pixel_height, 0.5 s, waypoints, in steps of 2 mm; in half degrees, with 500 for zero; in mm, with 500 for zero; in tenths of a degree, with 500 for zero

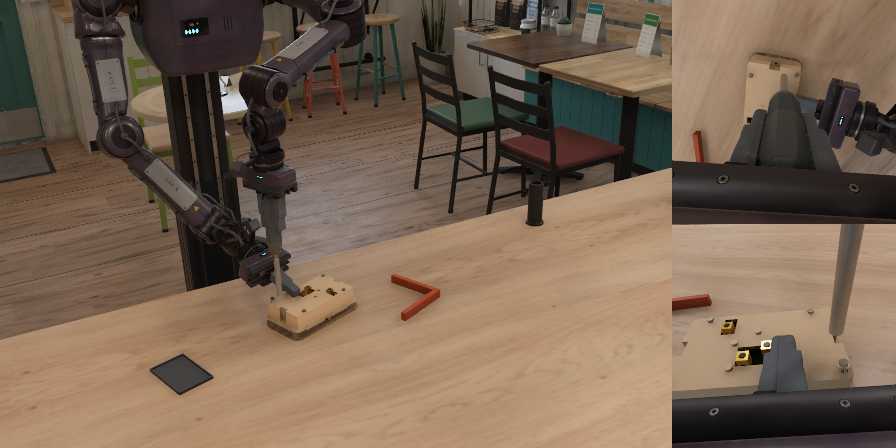R -139 835 1520, 67 32 -67, -71 0 -71, 0. L -164 656 1485, 0 100 -1, -76 0 65, 31. Base. Camera 1662, -2 41 91, 100 5 0

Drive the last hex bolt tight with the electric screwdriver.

R292292410501500502501 L264223499500500500469 B500500500
